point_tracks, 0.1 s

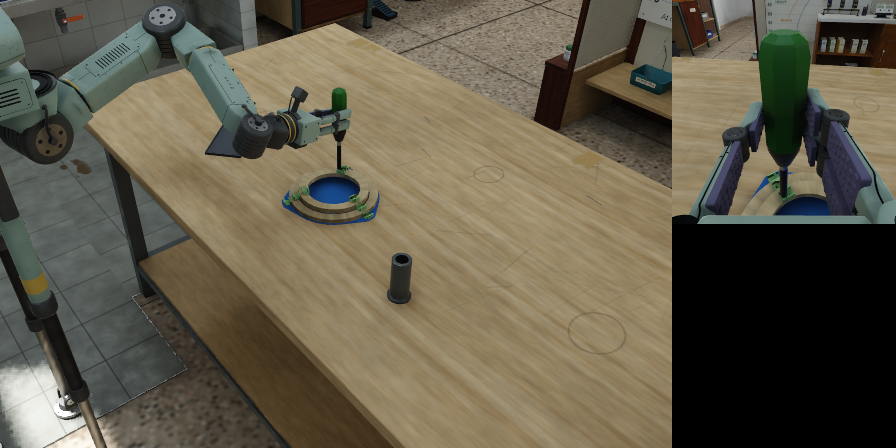R 1 -243 1507, 69 -27 67, 71 43 -55, 33. Base. Camera 927, 0 -78 -62
0: (296.9, 124.6, 1.427)
1: (327.3, 111.3, 1.522)
2: (344.0, 119.4, 1.493)
base: (0.000, 0.000, 0.000)

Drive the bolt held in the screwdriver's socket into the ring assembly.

0: (296.7, 124.3, 1.426)
1: (329.2, 111.8, 1.517)
2: (341.8, 117.9, 1.495)
